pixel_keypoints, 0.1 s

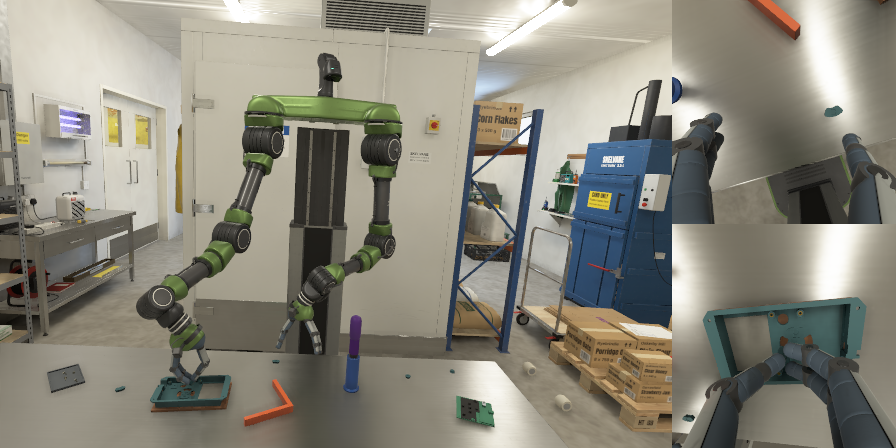R -401 423 1005, 1 98 18, -99 4 -14, 0, tips 0 -8 144, 12 8 146, -12 8 146. L -127 411 1213, -6 98 -18, -92 1 38, 126, tips 0 75 146, 12 -74 147, -12 -74 147. Base. Camera 1433, 6 -98 -17

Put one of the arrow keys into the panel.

R352673503360732502353733502t500501500i500499500m500499500 Lt500501500 B500500500
